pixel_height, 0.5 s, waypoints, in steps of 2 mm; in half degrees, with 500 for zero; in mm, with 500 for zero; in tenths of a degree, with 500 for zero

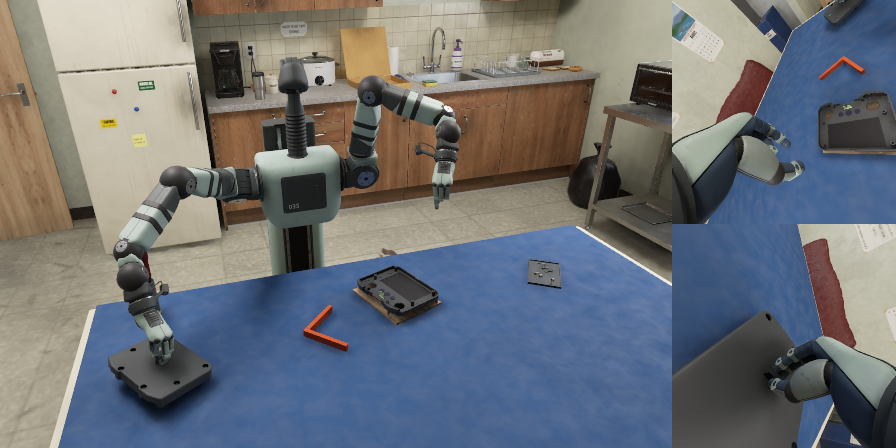R -437 786 902, -14 98 -17, 78 0 -63, 4, tips 12 30 104, 20 46 105, 5 47 105, -8 36 47. L 273 577 1288, 0 100 1, 25 -1 97, 13, tips 13 -21 104, 13 -58 105, 6 -37 62, -8 -34 55. Base. Camera 1615, -1 44 90, 100 3 0

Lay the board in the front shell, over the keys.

R151332451520500484496t501510497i498494498m500496497r500500500 L436202519500500500501t500500500i500500500m500500500r500500500 B500500500
